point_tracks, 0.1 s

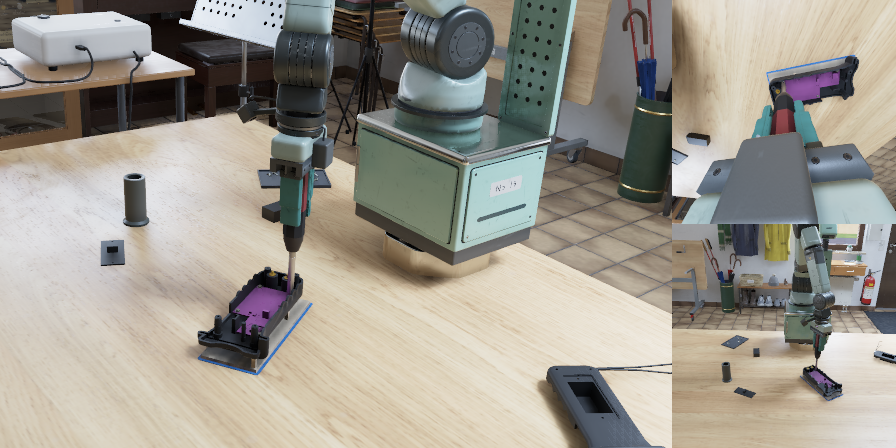R -58 -18 1210, -7 91 41, -33 37 -87, 30. Camera 1405, 6 -91 -40
0: (299.1, 131.4, 1.161)
1: (300.9, 204.7, 1.232)
2: (288.3, 216.9, 1.188)

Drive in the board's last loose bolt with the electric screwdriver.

0: (299.1, 133.2, 1.163)
1: (298.1, 209.9, 1.220)
2: (293.0, 214.9, 1.203)
